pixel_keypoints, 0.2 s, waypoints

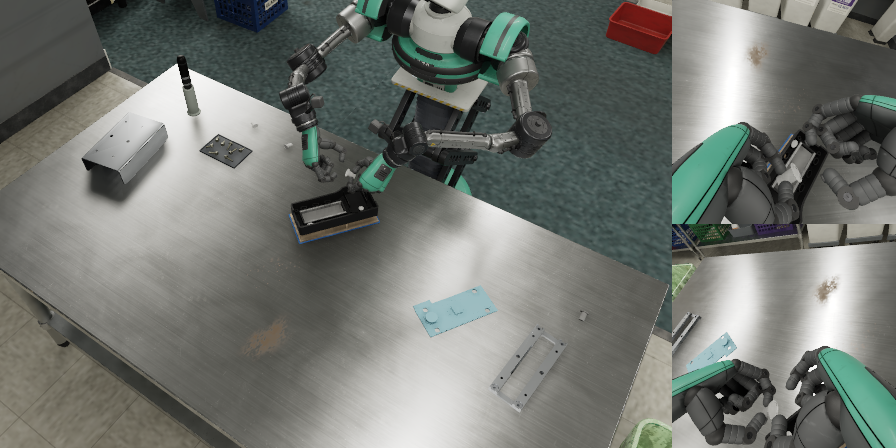R 14 -144 1540, 79 44 44, -41 90 -18, 18, tips 17 24 107, 17 70 107, 6 43 74, -10 40 66, -21 39 59. L 41 -127 1564, -51 -6 86, 37 -91 16, 2, tips 18 -34 106, 18 -58 108, 7 -44 66, -10 -42 59, -22 -41 54. Base. Camera 1349, -1 -63 -77

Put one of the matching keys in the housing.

R466383500507405501500428500t500499499i500499500m500500500r500500500l500500499 L540426501515424500514431501t501496498i501503499m500500501r500500500l500500500 B500556501
